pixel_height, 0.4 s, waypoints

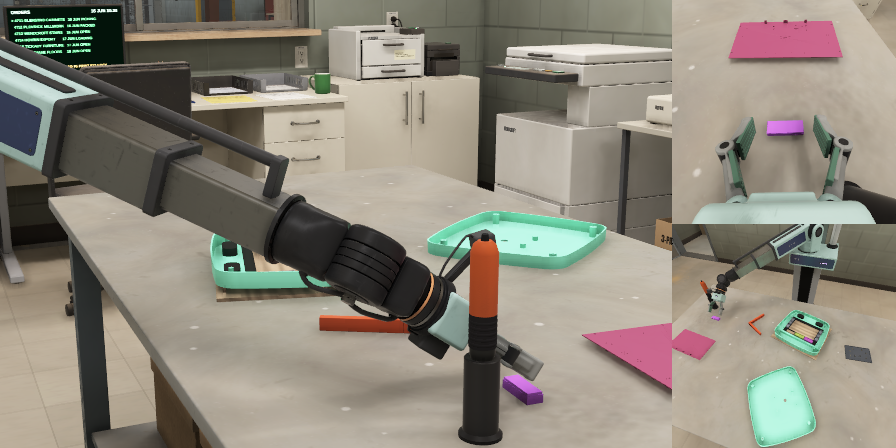R 203 422 1083, 77 58 28, 35 -1 -94, 74. Base. Camera 473, 0 23 97, 100 1 0

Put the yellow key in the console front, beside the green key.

R516376024501503500500
